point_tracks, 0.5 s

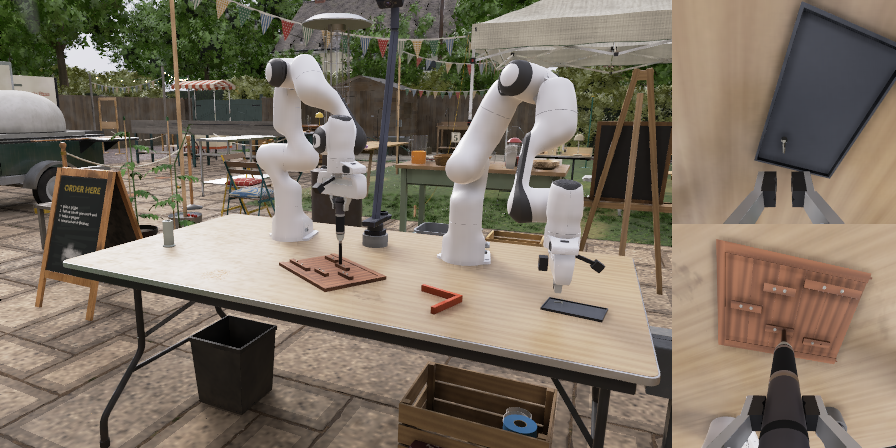R 14 -57 1649, -1 98 20, -67 -15 73, 30. L 600 170 1385, 0 98 21, -30 20 -93, 12. Camera 511, 0 -98 -21
0: (339.8, 167.9, 1.626)
1: (344.7, 206.2, 1.631)
2: (334.3, 204.3, 1.667)
10: (560.4, 242.6, 1.360)
11: (557.0, 287.5, 1.370)
12: (555.7, 283.8, 1.400)

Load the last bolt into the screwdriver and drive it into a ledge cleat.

0: (339.6, 169.2, 1.626)
1: (341.5, 206.8, 1.642)
2: (337.3, 206.0, 1.657)
10: (560.4, 242.6, 1.360)
11: (556.9, 287.5, 1.370)
12: (555.7, 283.8, 1.400)
